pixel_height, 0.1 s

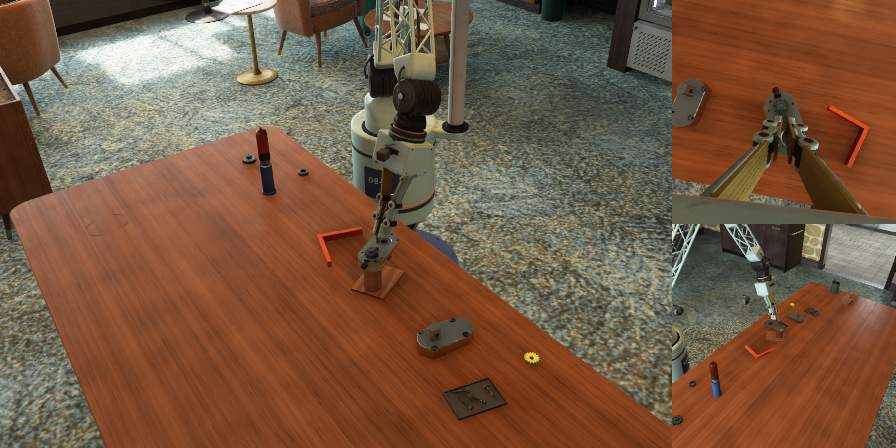R 59 994 1413, -27 94 -19, -58 0 81, 8. Base. Camera 1161, -3 57 82, 100 6 0

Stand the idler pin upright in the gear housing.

R381227163500500500492 B500500500
